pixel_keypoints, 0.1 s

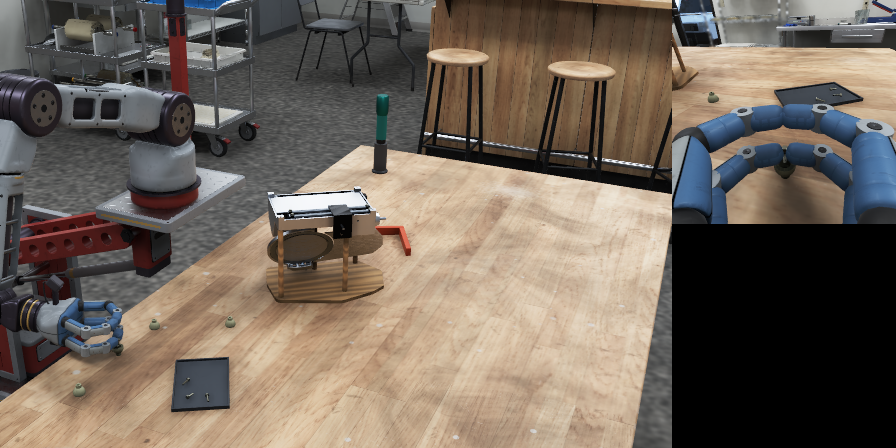R -393 196 1468, 98 17 -10, -16 39 -91, 0, tips 18 -6 129, 18 5 129, -18 9 131, -18 -9 131. Base. Camera 825, 2 -92 -40

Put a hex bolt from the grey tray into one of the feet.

R223642500287656500283664500t500504498i500492495m500489493r500511493 B500500500
